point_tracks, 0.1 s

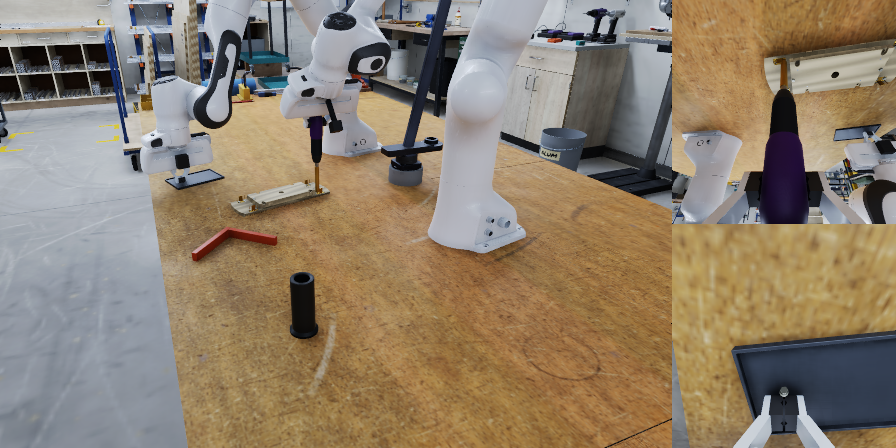R -456 -134 1410, 0 90 44, 83 -25 50, 2. L -51 -263 1235, -21 60 77, -89 20 -41, 34. Camera 509, 0 -90 -44
0: (173.8, 137.4, 1.357)
1: (176.3, 178.0, 1.404)
2: (183.6, 176.5, 1.415)
10: (324.3, 82.4, 1.143)
11: (305.4, 122.2, 1.224)
12: (324.6, 119.8, 1.246)

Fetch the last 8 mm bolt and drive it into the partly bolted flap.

0: (173.4, 134.5, 1.355)
1: (176.3, 175.3, 1.402)
2: (183.0, 173.9, 1.412)
10: (324.3, 82.4, 1.143)
11: (311.5, 121.5, 1.231)
12: (318.6, 120.6, 1.239)
